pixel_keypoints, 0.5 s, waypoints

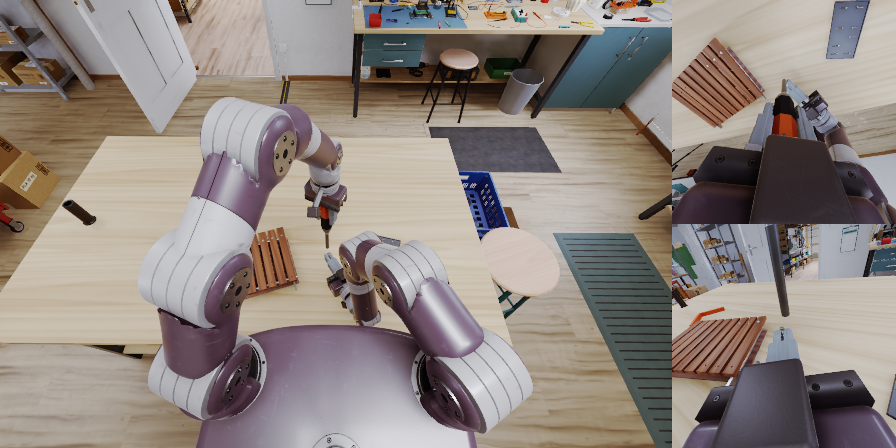R -23 110 926, -49 -66 57, 87 -42 26, 2. L -26 -21 777, -1 56 83, 89 38 -25, 31. Base. Camera 1713, 0 -55 -83

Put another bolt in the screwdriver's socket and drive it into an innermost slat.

R510589504489548506492546503 L489443498493489504487485494 B500500500
